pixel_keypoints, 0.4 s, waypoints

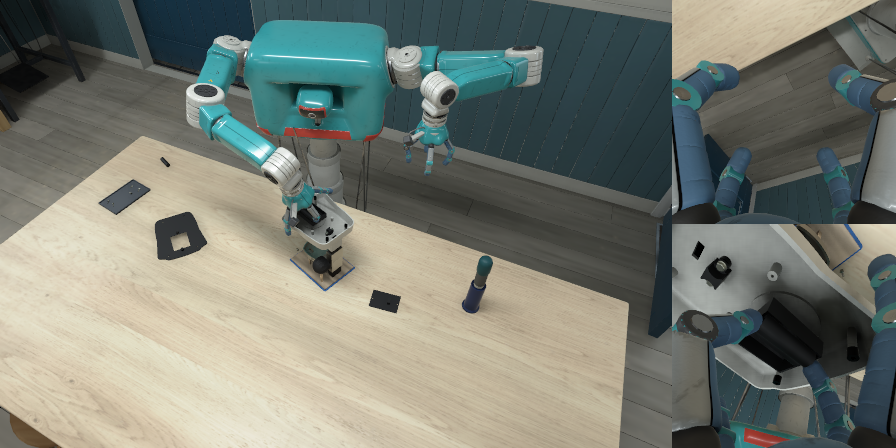R -75 -30 1205, 24 47 85, -68 -54 50, 47, tips 0 -30 123, 75 0 122, 0 31 123, -85 0 118. L 249 -174 1213, 2 67 74, -99 -8 10, 83, tips 0 48 123, 49 0 123, 0 -48 123, -49 0 123. Base. Camera 1079, -1 -67 -74

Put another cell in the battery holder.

R457447499478491502465475496t500507498i501500500m500488496r500500500 L596348500569402500611405500t500501500i500500500m500499500r500500500 B500500500
